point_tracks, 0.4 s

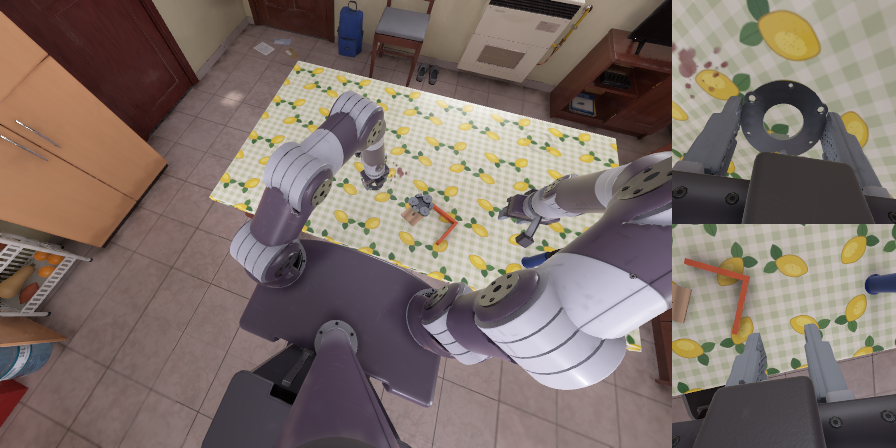R 500 -21 638, 24 15 96, 93 25 -28, 36. L 159 -174 912, 18 13 97, -86 50 9, 71. Base. Camera 874, 0 -37 -93
0: (536.7, 206.5, 0.523)
1: (499.4, 213.4, 0.646)
2: (522.0, 218.3, 0.631)
10: (373.6, 169.7, 0.795)
11: (364.3, 186.2, 0.917)
12: (383.9, 174.5, 0.908)
base: (0.000, 0.000, 0.000)

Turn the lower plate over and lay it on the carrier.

0: (509.3, 209.7, 0.542)
1: (483.3, 205.1, 0.662)
2: (506.2, 206.3, 0.642)
10: (374.0, 175.2, 0.756)
11: (372.6, 183.2, 0.881)
12: (391.6, 173.1, 0.848)
